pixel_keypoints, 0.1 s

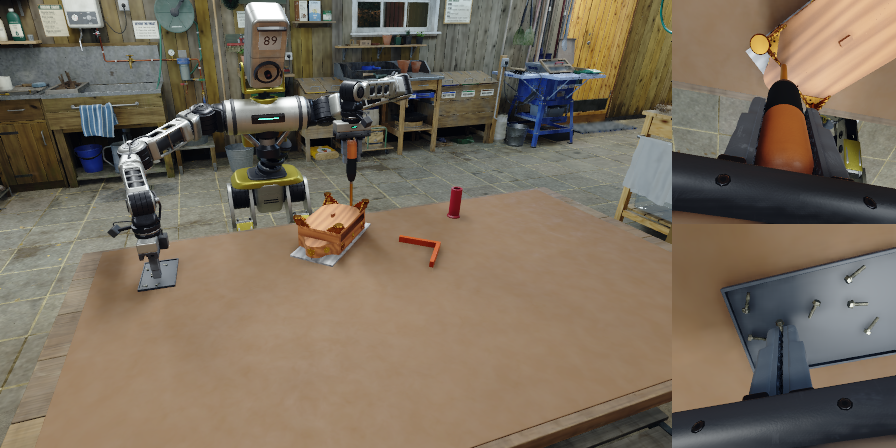R -494 135 1148, 1 90 43, -27 -42 87, 2. L 50 -210 1337, 1 90 43, -96 13 -25, 33. Base. Camera 1407, 0 -90 -44

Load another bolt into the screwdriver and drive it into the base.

R313514500321573503322569497 L515348502512404505517404499 B500500500
